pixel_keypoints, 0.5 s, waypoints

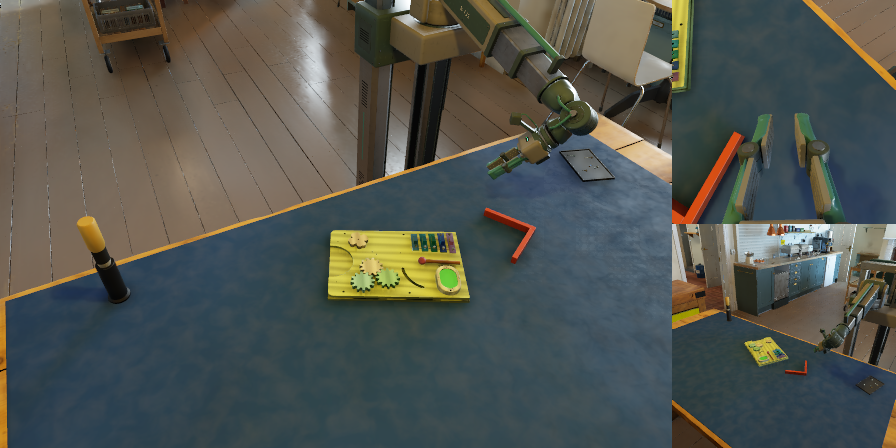R 411 -142 1300, -69 46 55, 13 -67 73, 21. Base. Camera 872, 0 -74 -67

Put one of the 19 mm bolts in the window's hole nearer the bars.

R698379500 B501654500
